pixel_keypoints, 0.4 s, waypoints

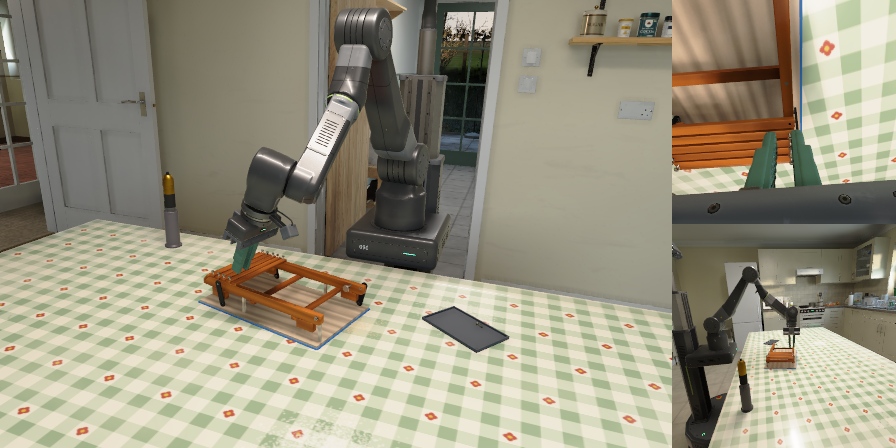R -196 84 997, -34 81 48, -54 25 -80, 13. Base. Camera 504, 3 -95 -31

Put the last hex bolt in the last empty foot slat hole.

R443470490454543486445555487 B500500500
